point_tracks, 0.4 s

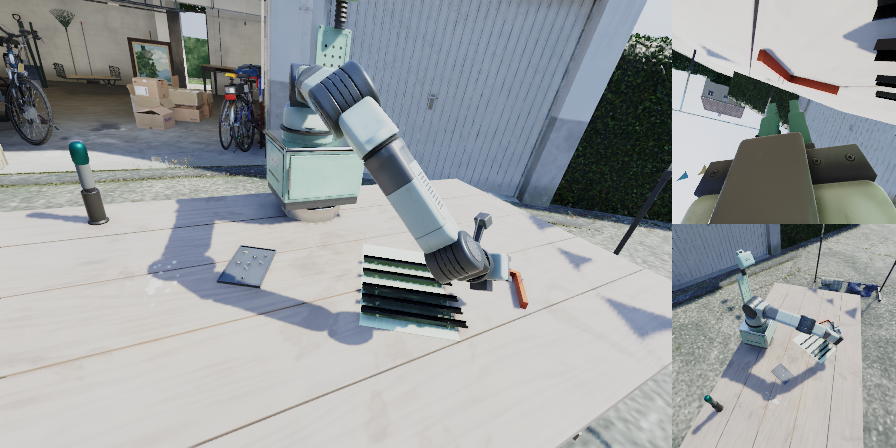R 354 107 663, 70 23 68, -71 8 70, 17. Camera 451, 11 -88 -47
0: (475.6, 264.4, 0.582)
1: (506.1, 272.1, 0.650)
2: (487.9, 271.5, 0.676)

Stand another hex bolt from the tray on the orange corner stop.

0: (443.1, 258.9, 0.541)
1: (473.4, 272.8, 0.615)
2: (455.6, 277.7, 0.634)
